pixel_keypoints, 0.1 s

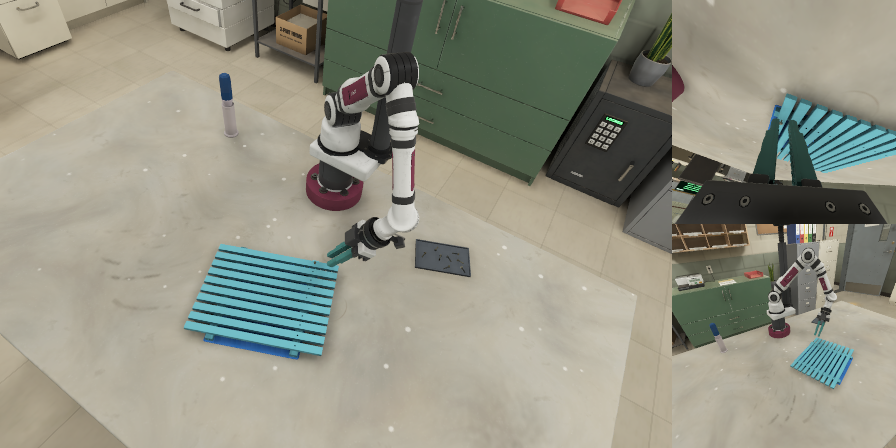R -9 85 1040, -61 41 68, -1 86 -51, 13. Camera 902, 9 -65 -75

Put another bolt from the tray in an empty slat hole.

R538522506503543498506562503
